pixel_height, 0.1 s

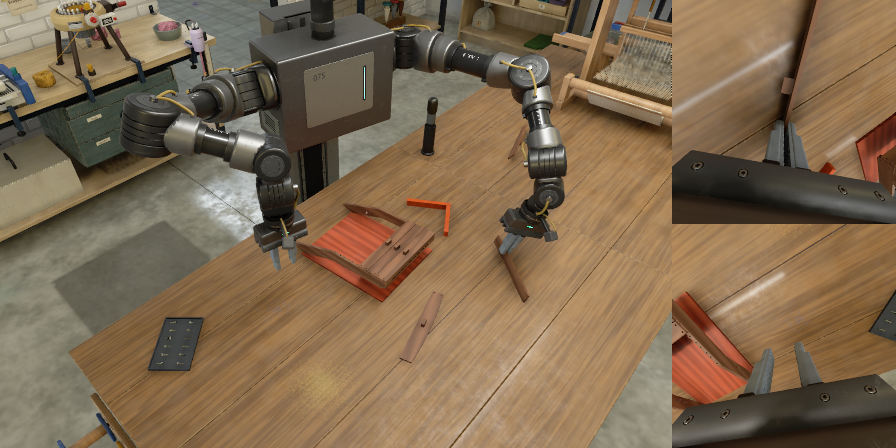R -144 856 841, 0 100 0, -86 0 -51, 30. L 436 984 994, -33 94 -2, -94 -33 -9, 4. Base. Camera 1008, -2 66 75, 100 3 0

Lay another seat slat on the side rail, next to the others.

R285259154501495498504 L505248027499500500496 B500500500
